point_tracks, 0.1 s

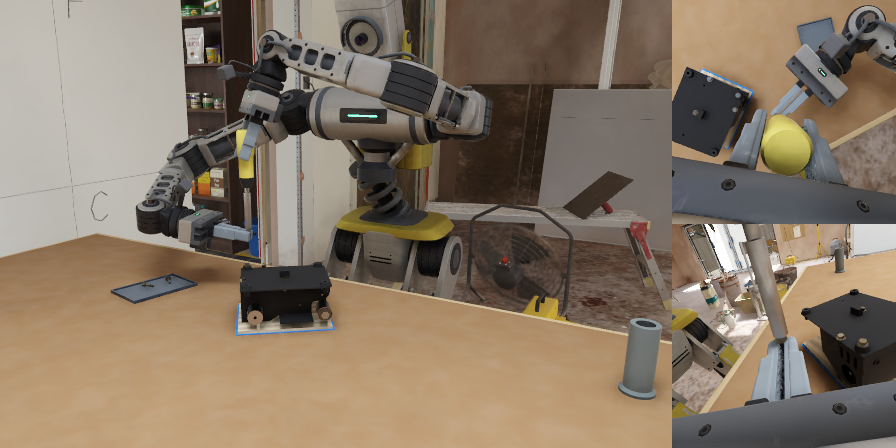R -186 23 1180, 97 18 -17, -21 22 -95, 4. L -183 -140 1136, -33 94 11, -34 -22 91, 34. Base. Camera 418, 0 -97 -23
0: (189.7, 223.5, 1.201)
1: (246.2, 232.8, 1.191)
2: (242.1, 235.6, 1.169)
10: (261.3, 92.9, 1.123)
11: (239.2, 150.1, 1.161)
12: (244.5, 153.2, 1.111)
base: (0.000, 0.000, 0.000)

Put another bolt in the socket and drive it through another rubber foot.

0: (189.5, 222.5, 1.200)
1: (245.8, 231.4, 1.189)
2: (242.2, 233.8, 1.169)
10: (261.3, 95.8, 1.125)
11: (240.1, 153.2, 1.158)
12: (244.5, 155.7, 1.117)
